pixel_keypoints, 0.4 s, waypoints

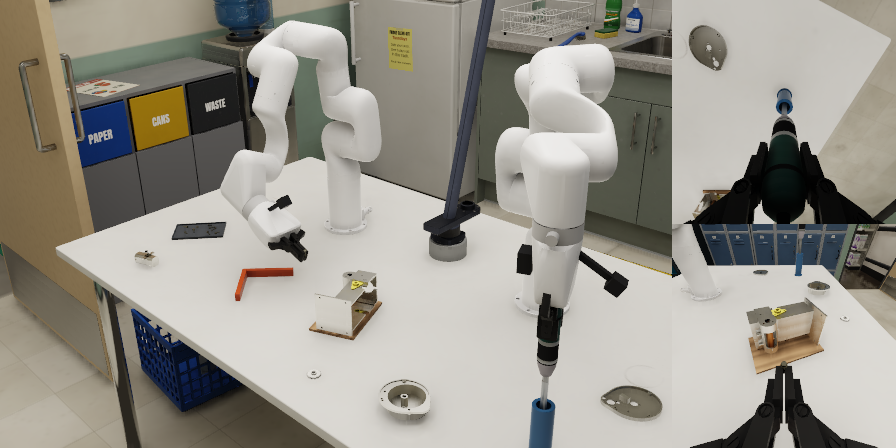R -90 65 1855, 65 61 -46, -73 32 -60, 2. L 342 152 1232, 5 90 43, -42 40 -81, 33. Camera 953, -5 -91 -42

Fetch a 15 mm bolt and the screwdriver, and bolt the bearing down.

R432493500464537499459540501 L708490496701597507705588485
